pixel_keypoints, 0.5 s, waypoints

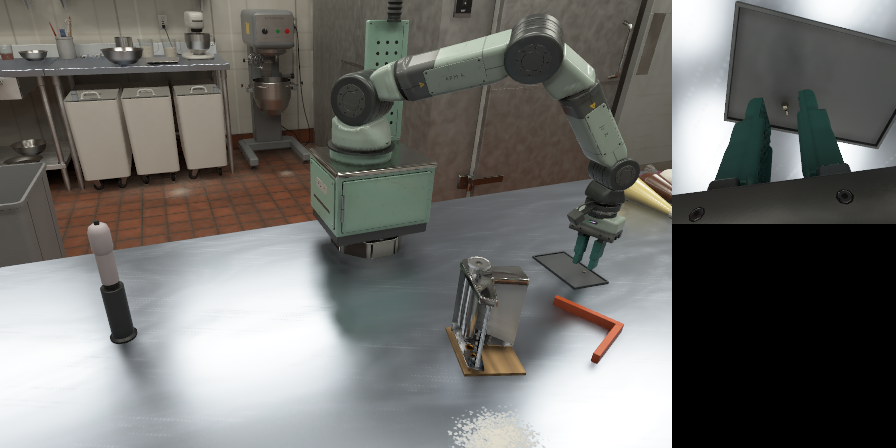R 585 85 1059, -2 90 44, -63 -35 69, 24. Camera 579, 1 -90 -44

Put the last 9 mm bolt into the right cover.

R759491504752563508738555500
